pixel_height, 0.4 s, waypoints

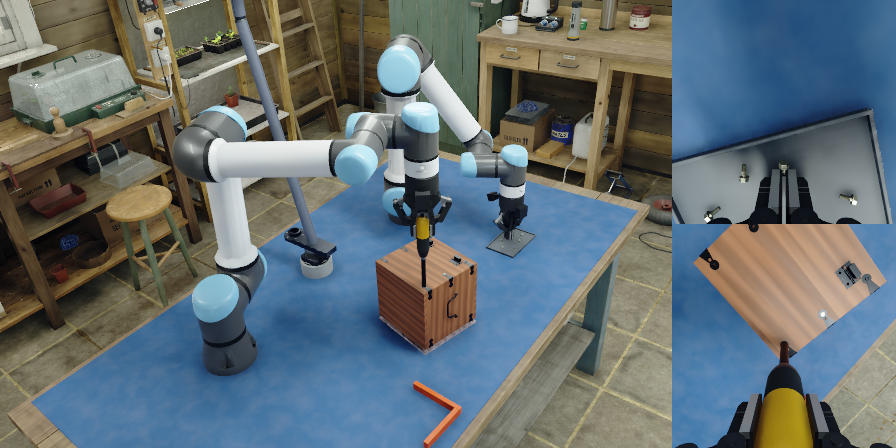R 123 807 1210, -1 100 0, 100 1 -7, 29. L 444 1155 1665, 0 100 1, 85 0 52, 2. Camera 1183, -5 54 84, 100 10 0

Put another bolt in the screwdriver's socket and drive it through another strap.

R425204420500500500490 L503209141505474534498
